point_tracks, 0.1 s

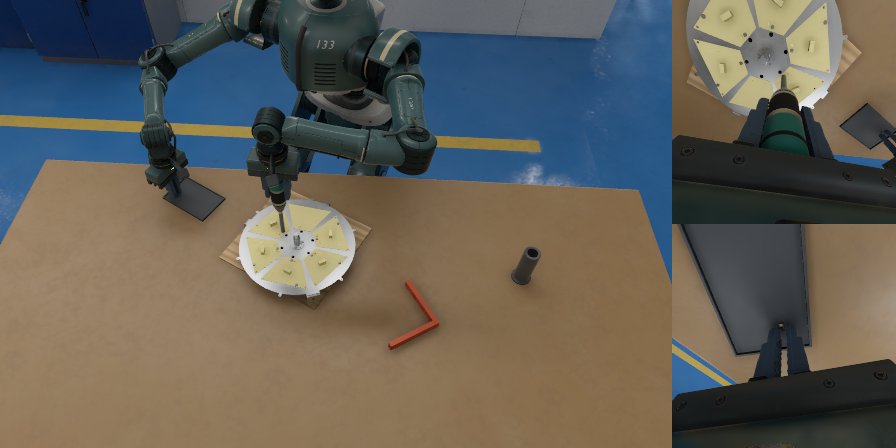R -448 -91 1525, 0 61 79, -49 69 -53, 8. L -136 -73 1285, 0 61 79, -99 -13 10, 36. Base. Camera 1173, 0 -61 -80
0: (163.5, 160.2, 1.430)
1: (177.3, 187.0, 1.532)
2: (170.7, 193.7, 1.517)
10: (272.1, 155.5, 1.190)
11: (265.3, 190.3, 1.287)
12: (288.5, 193.2, 1.282)
base: (0.000, 0.000, 0.000)

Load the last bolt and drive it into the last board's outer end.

0: (163.7, 160.7, 1.431)
1: (176.6, 188.4, 1.532)
2: (171.8, 193.2, 1.521)
10: (272.3, 157.5, 1.194)
11: (268.3, 192.4, 1.292)
12: (285.9, 194.5, 1.287)
